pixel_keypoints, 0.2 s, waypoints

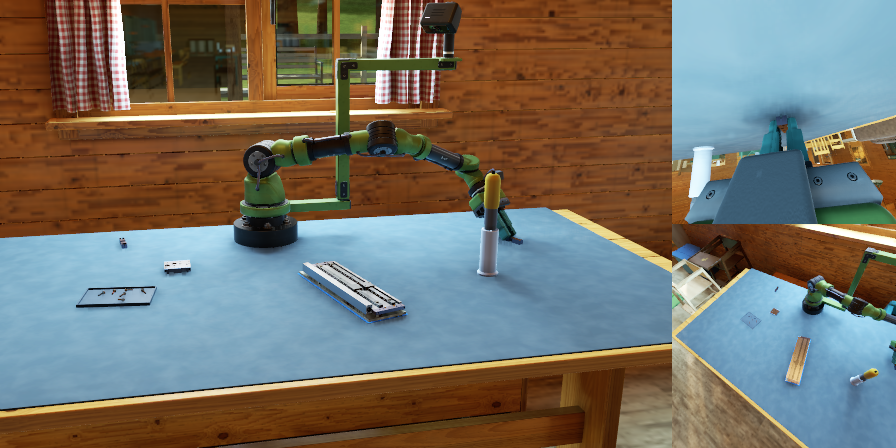R 453 25 1908, 42 84 -35, 80 -17 57, 12. Camera 570, 0 -96 -28

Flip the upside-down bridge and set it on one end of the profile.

R646447493664505496669503492
